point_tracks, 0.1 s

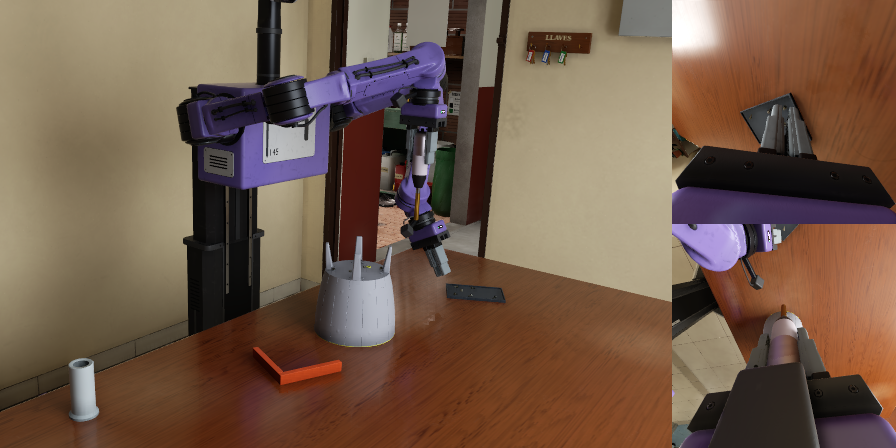R 193 -152 1548, -4 97 25, 80 18 -58, 35. L 273 119 1739, 37 93 0, -61 25 75, 8. Base. Camera 619, 4 -97 -26
0: (423.3, 103.3, 1.518)
1: (409.0, 154.9, 1.564)
2: (430.1, 158.0, 1.532)
10: (423.9, 225.8, 1.739)
11: (437.3, 270.3, 1.750)
12: (445.3, 268.2, 1.728)
base: (0.000, 0.000, 0.000)

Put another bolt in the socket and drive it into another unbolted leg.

0: (423.2, 102.7, 1.517)
1: (410.7, 154.6, 1.561)
2: (428.1, 157.1, 1.535)
10: (432.1, 225.4, 1.727)
11: (444.9, 268.1, 1.758)
12: (452.7, 267.7, 1.734)
